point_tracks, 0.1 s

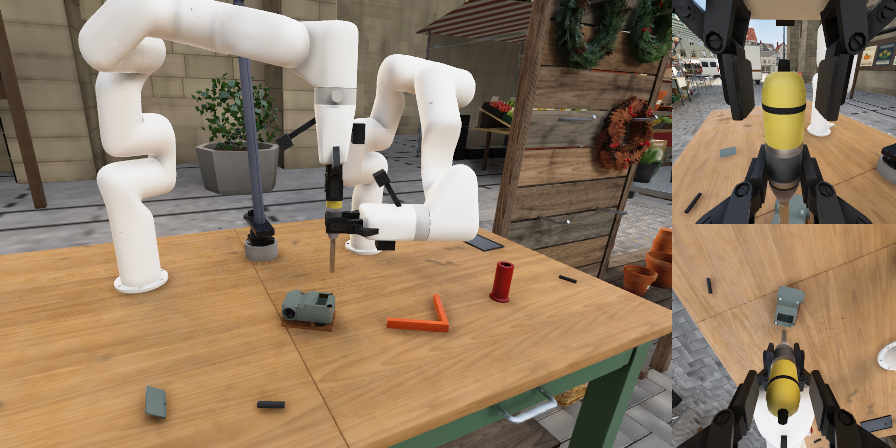R -5 -75 720, -2 94 33, -7 -33 94, 54. L 4 -4 745, -100 -1 -8, -7 -33 94, 31. Camera 480, 3 -94 -33
0: (333.8, 120.6, 0.681)
1: (333.7, 189.0, 0.685)
2: (331.4, 180.3, 0.755)
10: (395.5, 221.6, 0.754)
11: (335.9, 217.1, 0.769)
12: (337.8, 225.4, 0.721)

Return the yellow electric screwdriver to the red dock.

0: (334.3, 96.4, 0.665)
1: (334.6, 166.7, 0.669)
2: (331.5, 159.9, 0.739)
10: (395.5, 221.4, 0.754)
11: (336.4, 219.3, 0.754)
12: (337.2, 222.5, 0.736)
